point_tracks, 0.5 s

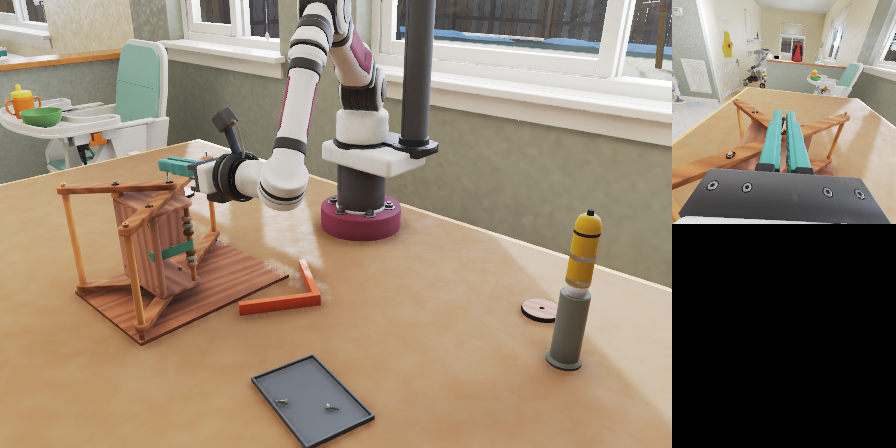R -258 -93 906, -78 -17 61, 63 -30 72, 6. Camera 1261, 0 -92 -40
0: (220.1, 172.0, 0.834)
1: (162.5, 165.1, 0.897)
2: (176.4, 161.3, 0.916)

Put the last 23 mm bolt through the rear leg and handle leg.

0: (220.3, 175.1, 0.836)
1: (164.4, 167.6, 0.901)
2: (175.1, 164.7, 0.916)
